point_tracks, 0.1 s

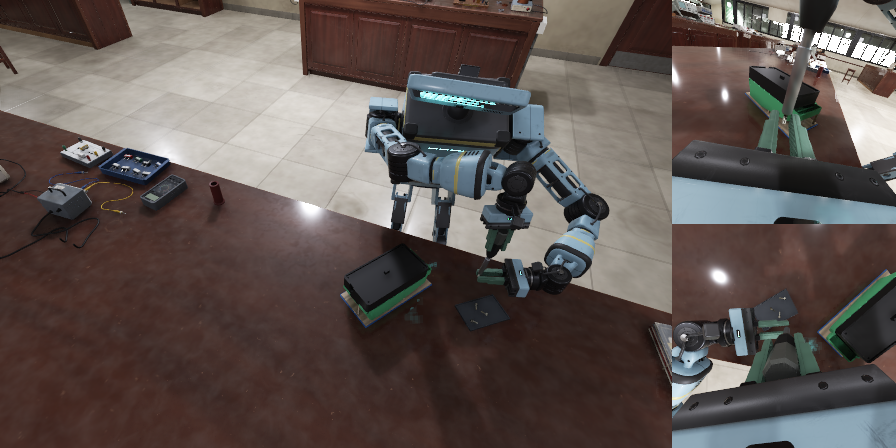R 444 61 952, -1 82 57, -100 1 -3, 29. L 449 160 1059, -98 -3 17, 14 -71 69, 16. Base. Camera 1009, 1 -70 -72
0: (507.6, 208.2, 0.884)
1: (503.7, 244.8, 0.953)
2: (486.2, 245.0, 0.952)
10: (522.2, 277.0, 1.039)
11: (479.4, 270.3, 1.072)
12: (481.2, 279.6, 1.047)
base: (0.000, 0.000, 0.000)

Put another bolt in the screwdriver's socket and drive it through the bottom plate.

0: (507.6, 207.9, 0.884)
1: (501.9, 244.5, 0.953)
2: (488.1, 244.7, 0.952)
10: (522.2, 276.9, 1.039)
11: (479.4, 270.2, 1.072)
12: (481.2, 279.6, 1.047)
